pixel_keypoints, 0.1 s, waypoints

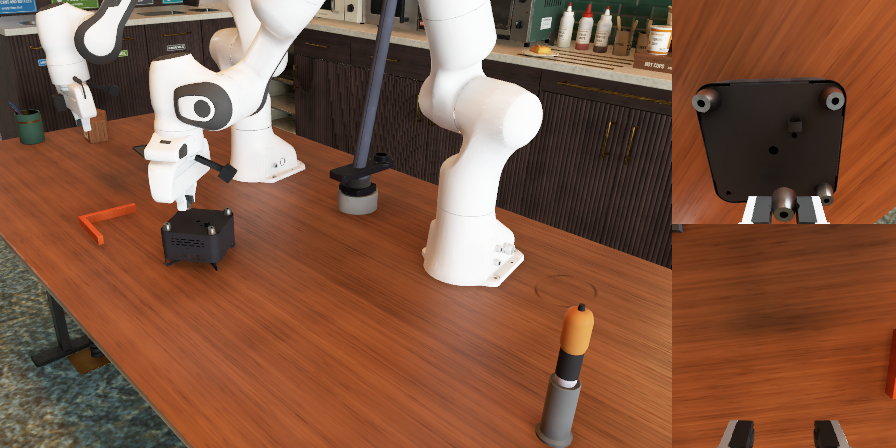R -640 -254 1525, 7 89 46, 58 34 -74, 40. L -300 -46 1205, -1 91 42, -19 41 -89, 16. Camera 1368, 1 -90 -43

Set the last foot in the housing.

R245277549253341546259349548 L341371542345457543351449538
